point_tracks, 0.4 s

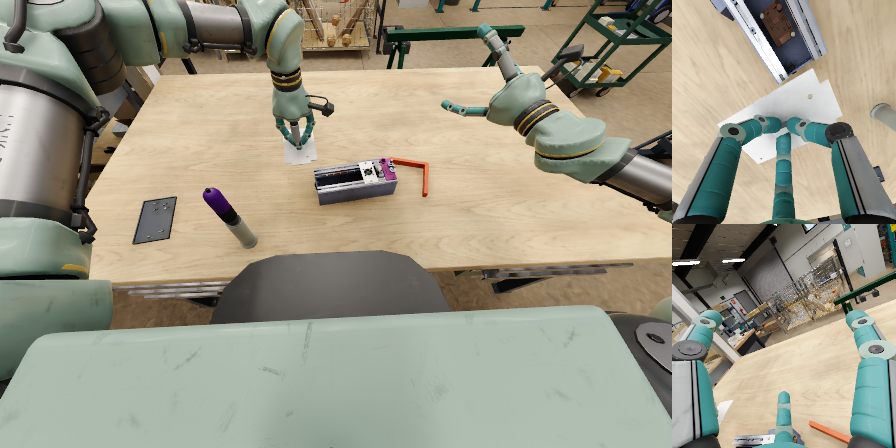R 305 -328 478, -35 -83 43, 42 26 87, 142, tips 0 -82 146, 71 41 146, -71 41 147. L -99 -217 594, 0 49 87, 14 87 -48, 8, tips 0 12 144, 10 -6 145, -10 -6 144. Base. Camera 572, 0 -49 -87
0: (517.2, 103.5, 0.427)
1: (483.6, 31.3, 0.408)
2: (473.5, 97.9, 0.549)
3: (0.000, -0.082, 0.146)
4: (0.071, 0.041, 0.146)
5: (-0.071, 0.041, 0.147)
10: (289.5, 97.0, 0.489)
11: (297.9, 144.8, 0.587)
12: (297.3, 137.7, 0.600)
13: (0.000, 0.012, 0.144)
14: (0.010, -0.006, 0.145)
15: (-0.010, -0.006, 0.144)
base: (0.000, 0.000, 0.000)

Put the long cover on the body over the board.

0: (517.1, 103.5, 0.427)
1: (483.6, 31.3, 0.408)
2: (473.4, 97.9, 0.549)
10: (290.9, 97.1, 0.488)
11: (299.4, 144.0, 0.589)
12: (298.0, 138.9, 0.598)
13: (0.000, 0.011, 0.144)
14: (0.004, -0.005, 0.142)
15: (-0.004, -0.005, 0.142)
